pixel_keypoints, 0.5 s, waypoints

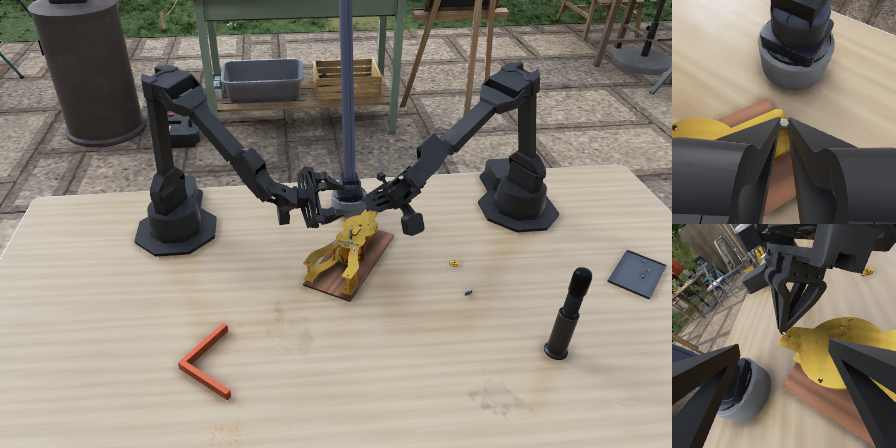R 16 -57 1383, 84 8 54, 19 88 -43, 66. L 101 -46 1439, -37 28 89, 84 -31 45, 6. Camera 918, 0 -80 -60

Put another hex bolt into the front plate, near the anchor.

R463456500 L560449502540472500535474503
